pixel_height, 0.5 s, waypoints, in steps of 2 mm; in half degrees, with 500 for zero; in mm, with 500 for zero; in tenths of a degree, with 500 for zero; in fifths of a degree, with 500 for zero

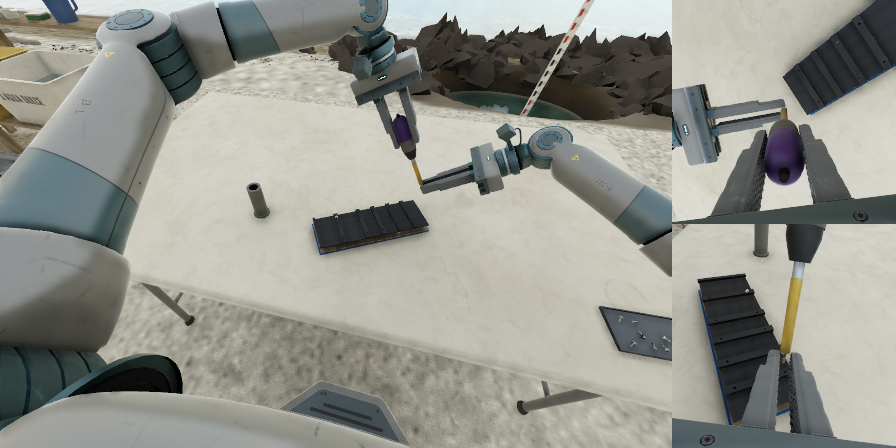R 238 461 512, -80 57 18, 23 1 97, 11. L 161 332 530, 45 88 -11, -86 47 20, 33. Base. Head 14 50. Camera 1337, 0 77 64, 100 0 0

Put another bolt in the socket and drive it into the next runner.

R436183444500500499504 L390135513503500511467 B500500500 E499500
